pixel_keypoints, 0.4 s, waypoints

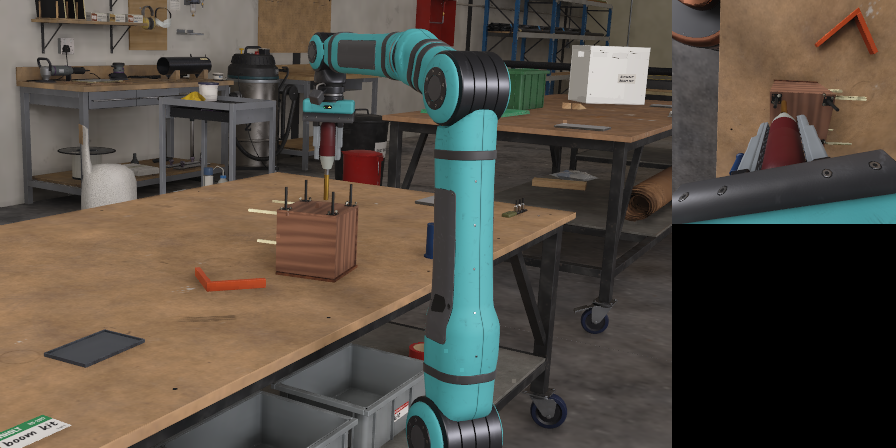R -19 -156 1974, -3 97 22, -99 -5 8, 35. Base. Camera 555, 3 -98 -21

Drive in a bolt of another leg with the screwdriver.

R495313497498394497488393496 B500500500
